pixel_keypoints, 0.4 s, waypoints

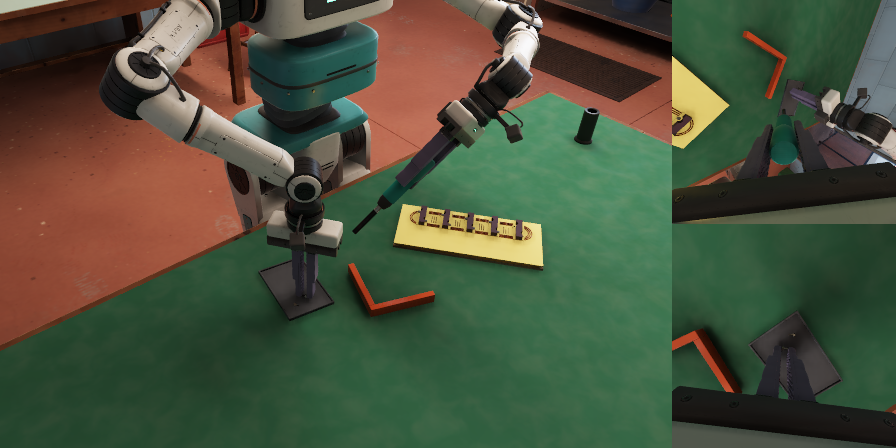R -59 126 1167, -2 77 63, -97 -17 18, 11. L 136 -85 1144, -68 69 26, -40 -6 -91, 35. Base. Camera 854, 1 -78 -63

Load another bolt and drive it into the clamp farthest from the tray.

R468528503475599503462595502 L616363500567430504573434496
